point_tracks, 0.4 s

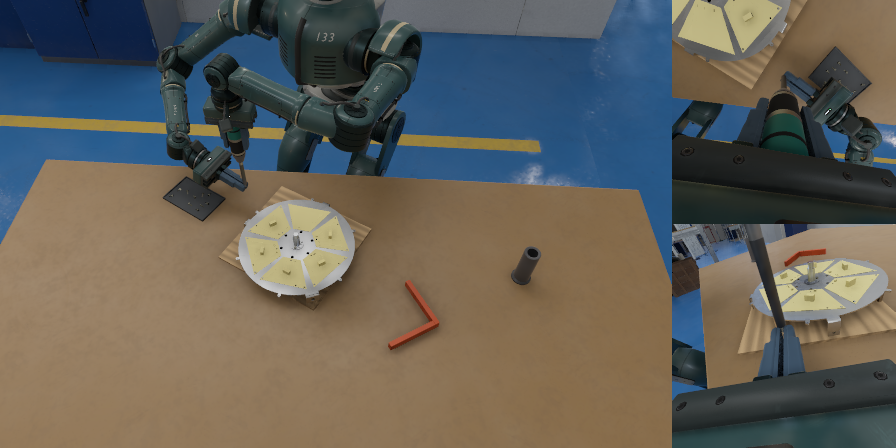R -250 -103 1461, 85 52 -11, -49 69 -54, 2. L -241 -196 1326, 0 60 80, -99 -12 10, 36. Base. Camera 1173, 0 -61 -80
0: (204.2, 161.4, 1.473)
1: (243.6, 181.6, 1.467)
2: (238.7, 187.0, 1.455)
10: (227.6, 103.2, 1.230)
11: (224.3, 140.6, 1.328)
12: (246.8, 143.1, 1.323)
base: (0.000, 0.000, 0.000)

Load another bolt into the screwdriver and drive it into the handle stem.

0: (204.4, 161.7, 1.474)
1: (245.2, 180.4, 1.472)
2: (237.3, 189.3, 1.453)
10: (227.6, 102.4, 1.229)
11: (227.0, 140.2, 1.326)
12: (244.0, 142.0, 1.322)
